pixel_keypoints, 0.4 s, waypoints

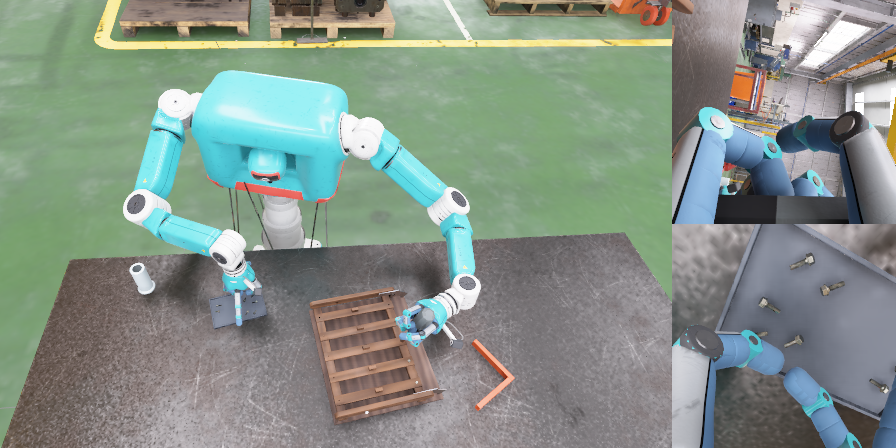R -258 198 1237, 4 65 76, -100 3 3, 6, tips 0 -10 111, 96 0 109, 0 10 111, -96 0 108. L 148 258 1007, -81 42 -41, 52 19 -84, 0, tips 0 3 115, 6 0 78, 0 -11 77, -8 0 77. Base. Camera 1105, 4 -65 -76

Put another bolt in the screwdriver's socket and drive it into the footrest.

R400566500412602500406603500t500500500i500500500m500500500r500500500 L606635489573679487565671492t500500500i514500440m502488440r486498440 B500500500
